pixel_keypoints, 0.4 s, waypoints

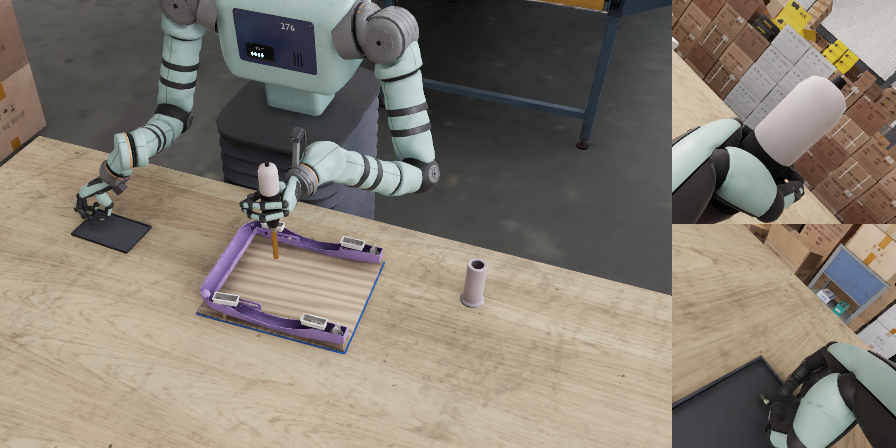R -536 -8 1739, -3 86 51, -99 -10 11, 2, tips 15 29 90, 15 50 92, 5 36 63. L -160 -30 1387, -95 21 -24, -32 -65 69, 0, tips 13 -31 101, 17 -37 103, 4 -35 101. Base. Camera 1132, 1 -77 -64

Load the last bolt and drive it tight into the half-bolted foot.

R251431499261503499255502498t500501499i500500500m500500500 L474453499408468500411479500t504484494i497522486m500500500 B501500500
